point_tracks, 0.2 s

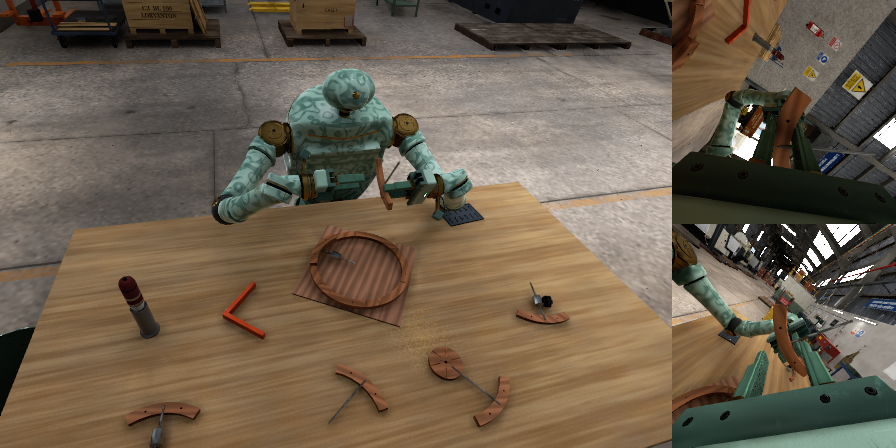R 57 -114 977, 97 -12 23, 20 -20 -96, 46. L 136 -88 984, -97 12 -22, 14 -45 -88, 23. Base. Camera 1631, 6 -74 -66
0: (312.2, 184.6, 0.950)
1: (353.1, 184.2, 1.009)
2: (359.4, 176.6, 0.946)
10: (426.0, 186.0, 1.011)
11: (387.6, 186.1, 0.966)
12: (383.4, 194.4, 1.003)
base: (0.000, 0.000, 0.000)

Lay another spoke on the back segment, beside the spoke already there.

0: (312.4, 184.8, 0.950)
1: (353.5, 184.0, 1.007)
2: (359.3, 176.8, 0.948)
10: (425.9, 186.3, 1.011)
11: (386.3, 188.5, 0.976)
12: (384.3, 192.4, 0.993)
